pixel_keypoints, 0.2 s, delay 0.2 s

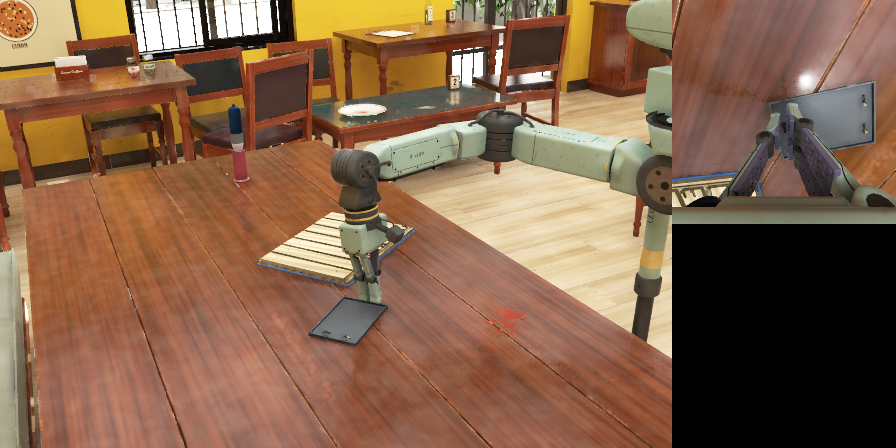R 70 130 1348, 14 94 31, -63 33 -71, 6. Base. Camera 690, -5 -92 -39

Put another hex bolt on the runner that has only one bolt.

R523484542531563545525569548 B500500500
